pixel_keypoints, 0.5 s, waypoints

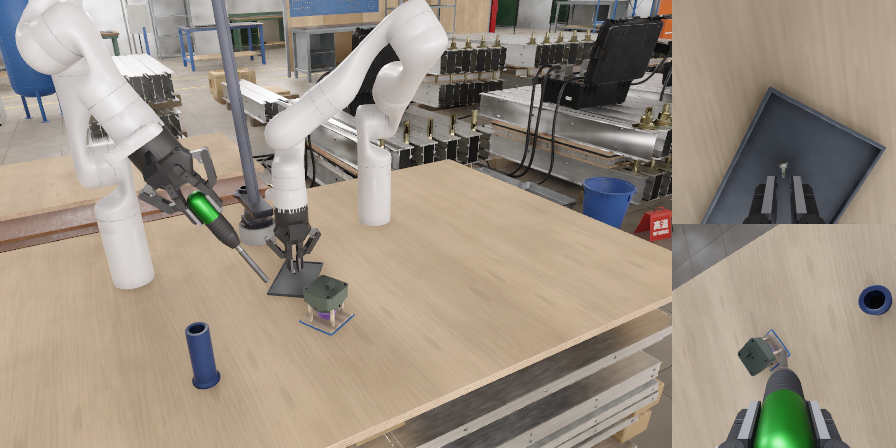R -221 -30 817, 52 73 44, -83 55 7, 32. L -95 87 1147, 3 90 43, 96 -15 25, 10. Camera 605, -3 -90 -43

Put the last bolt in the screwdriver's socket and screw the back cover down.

R317385498371466500362476497 L455490504466558504451562503
